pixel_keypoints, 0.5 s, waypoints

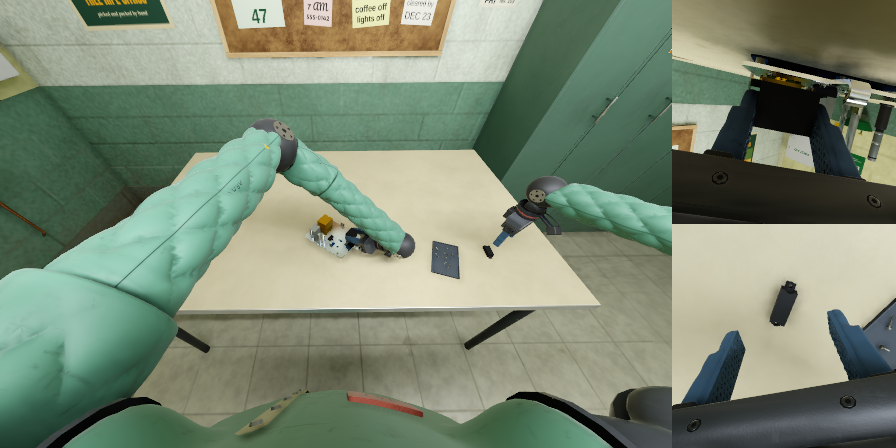R 589 49 783, 0 67 74, -86 38 -35, 70. L 64 41 883, -74 -14 66, -59 60 -54, 42. Base. Head -1 47. Camera 720, -1 -67 -74

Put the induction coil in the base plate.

R688483500 L541525506512521510518510502 B500500500
